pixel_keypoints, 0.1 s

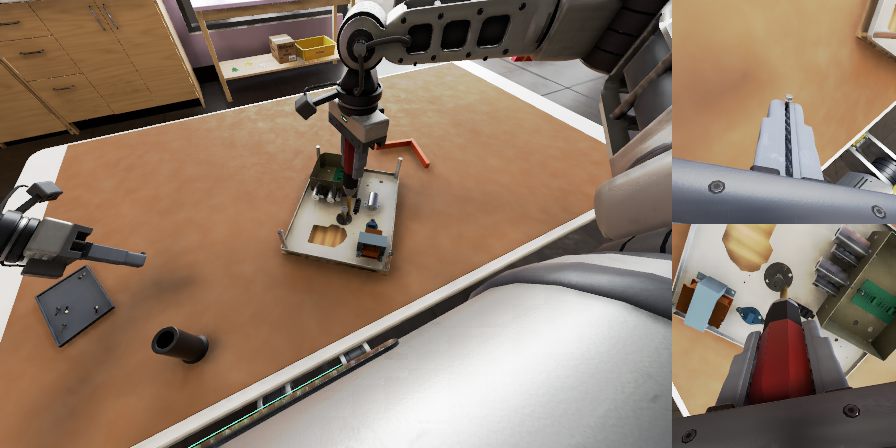R 33 -115 467, -1 59 81, -50 -70 51, 31. L -356 64 414, 57 34 75, 82 -23 -53, 2. Base. Head -25 54. Camera 1248, 0 -59 -81

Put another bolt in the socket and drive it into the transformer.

R520330515518421528513412495 L207525482314547491312544489 B500500500 E501500
